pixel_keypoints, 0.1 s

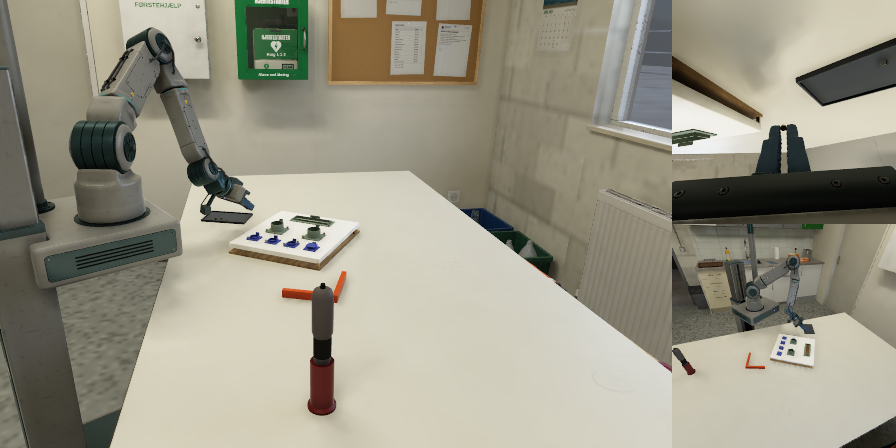R -279 -58 1610, 44 40 80, -80 -23 56, 6. Base. Camera 569, 2 -94 -34

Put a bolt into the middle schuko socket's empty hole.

R398432481420473471418470469 B500500500
